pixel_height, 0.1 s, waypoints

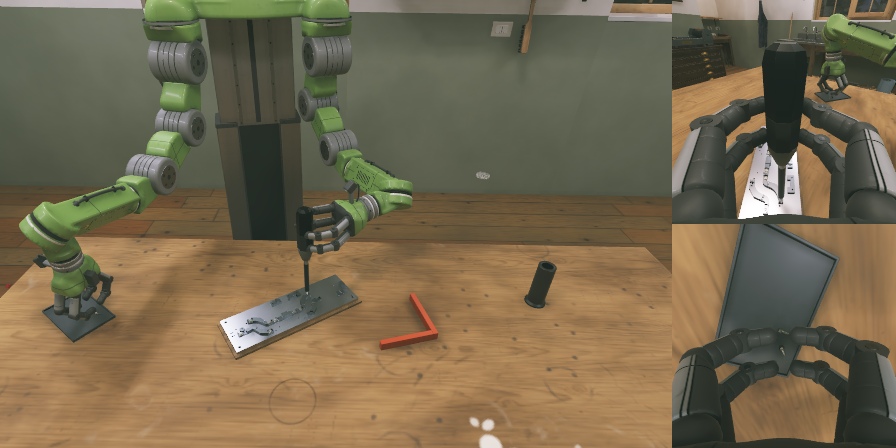R -554 689 700, -9 98 17, 26 -14 96, 11, tips 18 -14 131, 18 13 131, -18 13 131, -18 -13 131. L -58 523 752, -83 11 -54, -55 -1 84, 27, tips 18 21 146, 18 -22 146, -18 -22 145, -18 21 145. Base. Camera 717, 1 55 84, 100 -1 0

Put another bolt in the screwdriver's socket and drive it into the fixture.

R091309016500498501499t500501500i500499500m500500500r500502500 L305234194500500500486t500470485i499543475m499542476r499459476 B500500500
